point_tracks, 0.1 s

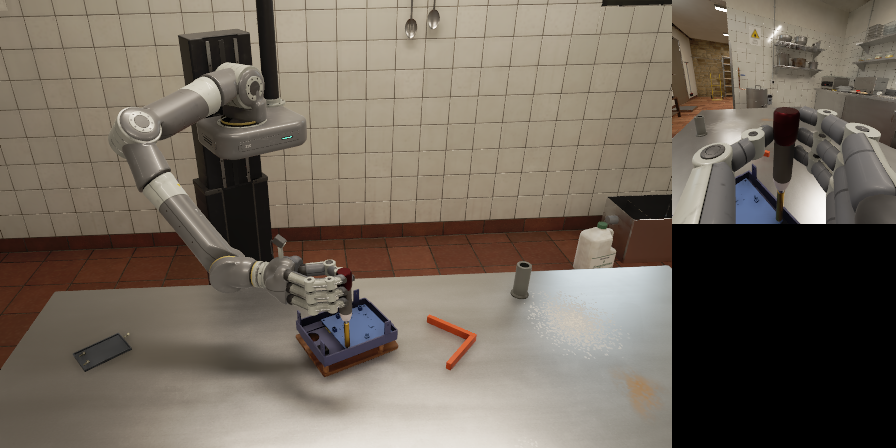R 11 130 1178, 94 8 -32, -32 44 -84, 27, tips 0 -24 175, 30 27 178, 0 26 178, -30 23 177. Base. Camera 883, -2 -88 -47
0: (289.3, 277.0, 1.216)
1: (343.4, 277.4, 1.198)
2: (336.5, 289.1, 1.158)
3: (0.000, -0.024, 0.175)
4: (0.030, 0.027, 0.178)
5: (0.000, 0.026, 0.178)
6: (-0.030, 0.023, 0.177)
base: (0.000, 0.000, 0.000)

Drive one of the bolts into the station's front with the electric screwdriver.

0: (289.1, 278.1, 1.218)
1: (342.1, 280.6, 1.193)
2: (337.5, 288.5, 1.166)
3: (0.000, 0.003, 0.162)
4: (0.030, 0.012, 0.174)
5: (0.000, 0.010, 0.173)
6: (-0.030, 0.008, 0.172)
